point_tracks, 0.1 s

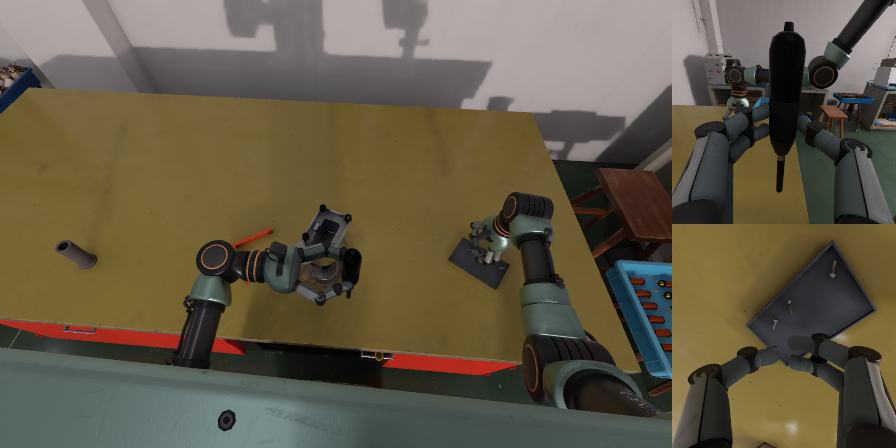R 393 69 837, -2 42 91, 21 89 -40, 8, tips 0 -13 129, 12 12 130, -12 12 131. L 18 92 549, 100 8 -5, -10 84 -53, 26, tips 0 21 145, 12 -22 146, -12 -22 146. Base. Camera 799, 0 -54 -84
0: (497.4, 230.8, 0.728)
1: (473.3, 243.1, 0.843)
2: (477.2, 252.2, 0.832)
3: (0.000, -0.013, 0.129)
4: (0.012, 0.012, 0.130)
5: (-0.012, 0.012, 0.131)
10: (280.5, 267.5, 0.555)
11: (343.9, 285.3, 0.537)
12: (345.9, 261.9, 0.562)
13: (0.000, 0.021, 0.145)
14: (0.012, -0.022, 0.146)
15: (-0.012, -0.022, 0.146)
base: (0.000, 0.000, 0.000)

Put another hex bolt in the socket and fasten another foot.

0: (498.4, 229.1, 0.748)
1: (476.7, 245.9, 0.858)
2: (480.0, 254.7, 0.843)
4: (0.012, 0.012, 0.131)
5: (-0.012, 0.012, 0.130)
10: (280.6, 267.4, 0.554)
11: (344.5, 281.4, 0.540)
12: (345.8, 265.5, 0.557)
13: (0.000, -0.001, 0.136)
14: (0.012, -0.003, 0.139)
15: (-0.012, -0.006, 0.140)
